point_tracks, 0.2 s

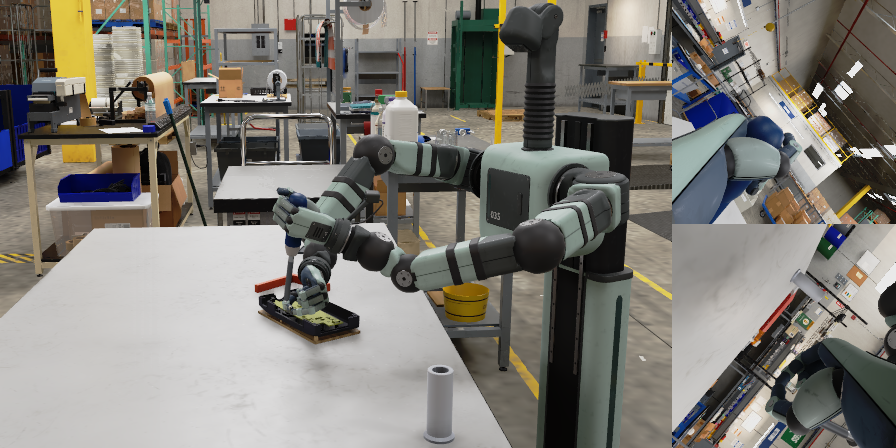R -85 161 1475, -70 39 -61, 70 15 -70, 0, tips 15 32 91, 16 42 92, 6 38 53, -8 36 47. L -105 -49 1422, -71 -54 45, 57 -6 82, 0, tips 31 -53 86, 17 -29 65, 5 -27 63, -7 -23 60. Base. Camera 589, -1 -98 -22
0: (334.1, 282.7, 1.548)
1: (285.0, 309.6, 1.482)
2: (292.1, 312.2, 1.468)
3: (0.015, 0.032, 0.091)
4: (0.016, 0.042, 0.092)
5: (0.006, 0.038, 0.053)
6: (-0.008, 0.036, 0.047)
10: (323.5, 231.8, 1.368)
11: (279.1, 194.9, 1.430)
12: (272.0, 195.3, 1.414)
13: (0.031, -0.053, 0.086)
14: (0.017, -0.029, 0.065)
15: (0.005, -0.027, 0.063)
16: (-0.007, -0.023, 0.060)
base: (0.000, 0.000, 0.000)

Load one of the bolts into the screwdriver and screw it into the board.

0: (329.6, 280.9, 1.549)
1: (281.4, 308.2, 1.481)
2: (288.9, 310.7, 1.467)
3: (0.016, 0.042, 0.085)
4: (0.019, 0.031, 0.083)
5: (0.006, 0.038, 0.054)
10: (323.8, 231.2, 1.368)
11: (279.3, 194.4, 1.430)
12: (272.2, 194.8, 1.413)
13: (0.028, -0.063, 0.080)
14: (0.017, -0.037, 0.043)
15: (0.005, -0.035, 0.041)
16: (-0.008, -0.036, 0.040)
